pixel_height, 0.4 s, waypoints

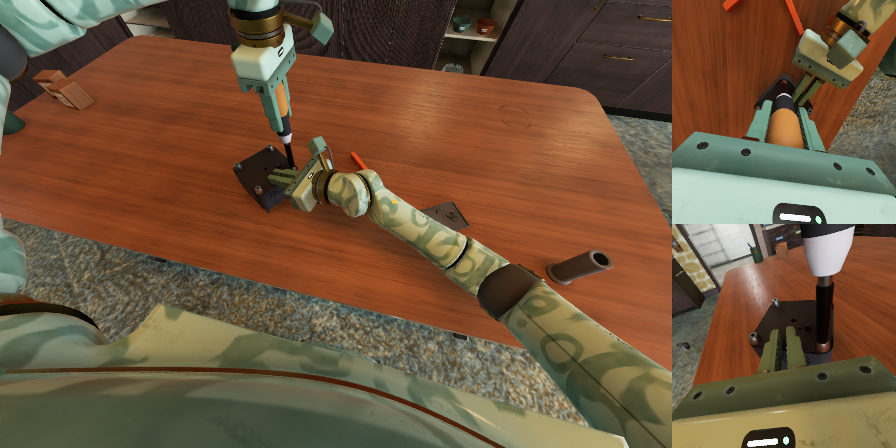R -134 388 345, -85 28 44, 45 -1 89, 9. L -103 262 379, 0 100 0, -25 0 -97, 34. Base. Head 14 60. Camera 482, 0 87 50, 100 0 0

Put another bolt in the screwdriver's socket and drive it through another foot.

R277177089499500499501 L279115220500500500466
